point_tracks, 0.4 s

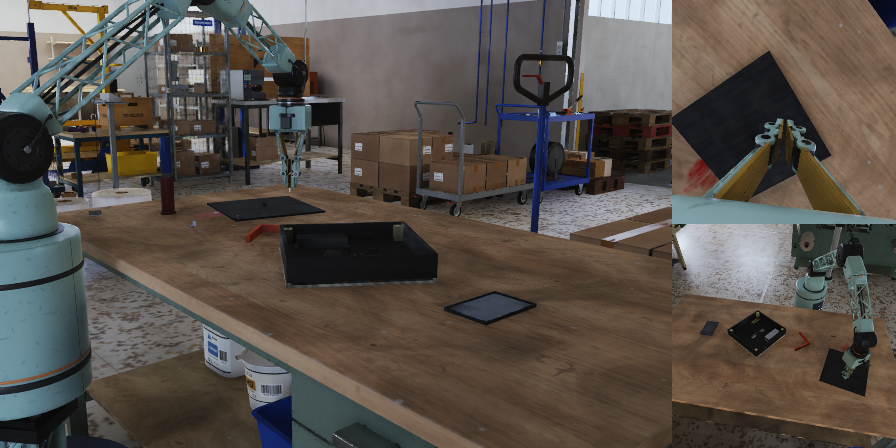R -146 -140 2155, -1 98 19, 98 5 -21, 5. Base. Camera 419, 0 -98 -22
0: (289.7, 142.5, 2.132)
1: (286.1, 179.6, 2.158)
2: (293.6, 179.9, 2.153)
base: (0.000, 0.000, 0.000)

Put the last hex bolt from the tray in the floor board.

0: (288.8, 142.8, 2.228)
1: (285.5, 178.2, 2.258)
2: (292.7, 178.5, 2.251)
